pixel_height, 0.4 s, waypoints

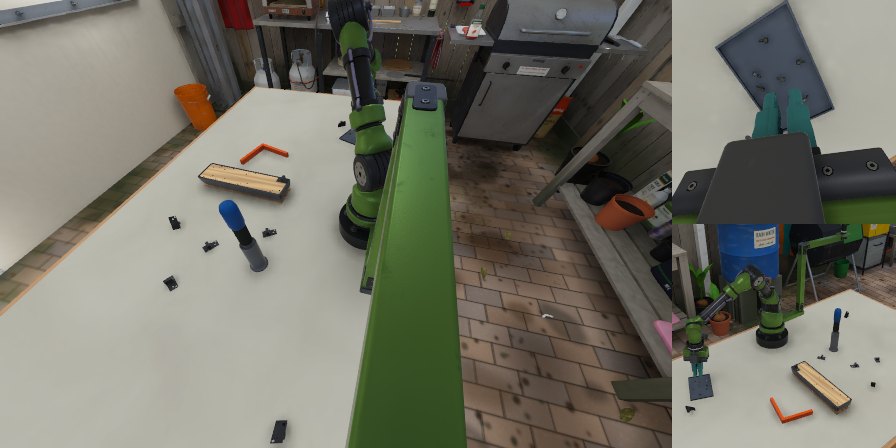R 105 464 894, -4 99 10, 80 -3 60, 11. Camera 540, 0 78 62, 100 0 0

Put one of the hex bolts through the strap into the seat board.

R362132039519515514502
